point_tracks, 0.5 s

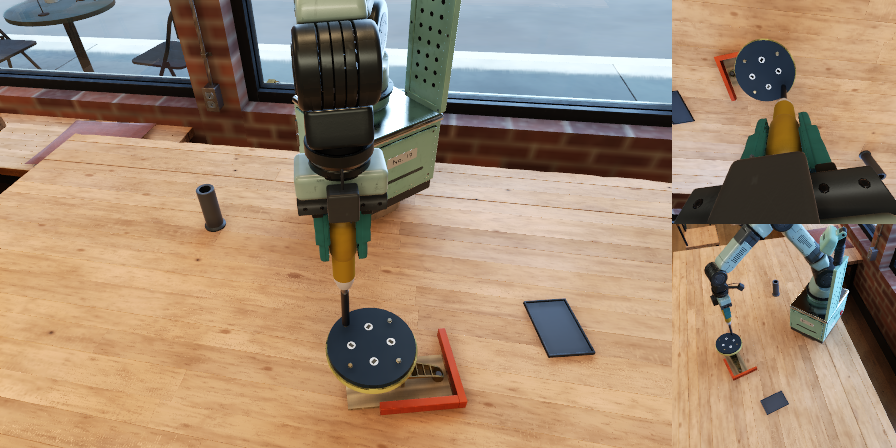R 8 26 533, 4 74 68, -100 8 -3, 35. Camera 667, -4 -74 -67
0: (338.7, 162.9, 0.452)
1: (364.2, 242.7, 0.533)
2: (319.6, 246.2, 0.532)

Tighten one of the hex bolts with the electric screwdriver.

0: (338.7, 165.9, 0.454)
1: (350.0, 245.9, 0.535)
2: (333.8, 247.2, 0.535)
